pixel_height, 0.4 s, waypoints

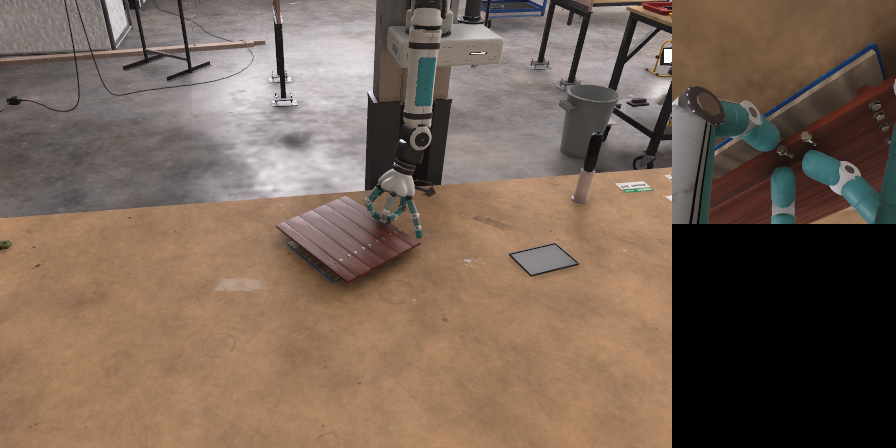R 133 830 1243, -31 92 -25, -71 -40 -58, 25, tips 0 -19 132, 105 -34 136, 12 17 132, -13 17 132, -105 -34 136. Base. Camera 864, 0 56 83, 100 0 0

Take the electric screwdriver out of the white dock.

R380212059500500500494t500501500i507498495m498498500r502497500l493498494 B500500500
